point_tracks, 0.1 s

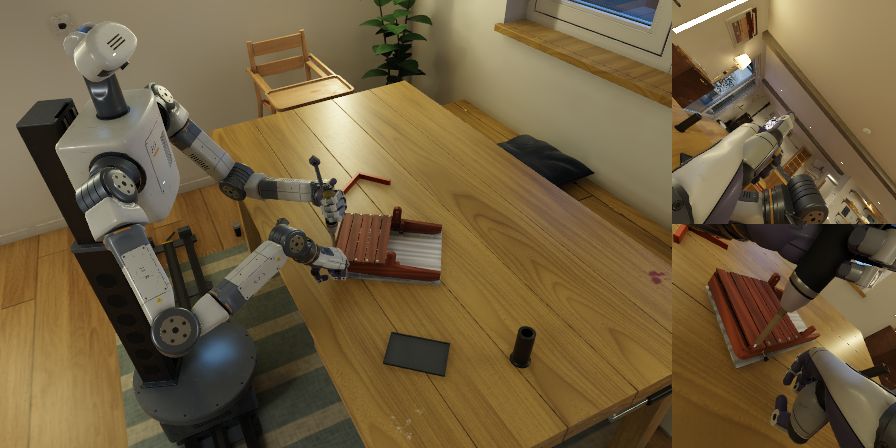R -11 148 1356, 7 77 63, 91 -32 28, 7, tips 18 31 107, 18 62 107, 6 43 74, -10 40 66, -22 39 59. L -49 -39 1260, -49 38 -79, -84 6 55, 0, tips 69 -93 80, 22 -48 85, 5 -40 79, -11 -41 78, -29 -44 74. Base. Camera 1037, -7 -77 -63
0: (327.1, 245.0, 1.280)
1: (326.3, 279.9, 1.353)
2: (335.4, 276.4, 1.360)
3: (0.018, 0.031, 0.107)
4: (0.018, 0.062, 0.107)
5: (0.006, 0.043, 0.074)
6: (-0.010, 0.040, 0.066)
7: (-0.022, 0.039, 0.059)
10: (338.5, 191.7, 1.355)
11: (312.1, 207.9, 1.266)
12: (318.6, 207.3, 1.255)
13: (0.069, -0.093, 0.080)
14: (0.022, -0.048, 0.085)
15: (0.005, -0.040, 0.079)
16: (-0.011, -0.041, 0.078)
17: (-0.029, -0.044, 0.074)
base: (0.000, 0.000, 0.000)

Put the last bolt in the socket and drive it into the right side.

0: (327.0, 244.9, 1.280)
1: (326.3, 279.8, 1.352)
2: (335.3, 276.4, 1.360)
5: (0.006, 0.044, 0.074)
7: (-0.021, 0.039, 0.059)
10: (338.9, 192.3, 1.355)
11: (312.1, 208.5, 1.267)
12: (318.6, 207.9, 1.256)
13: (0.065, -0.095, 0.080)
14: (0.022, -0.047, 0.083)
15: (0.005, -0.042, 0.074)
16: (-0.011, -0.041, 0.074)
17: (-0.029, -0.044, 0.072)
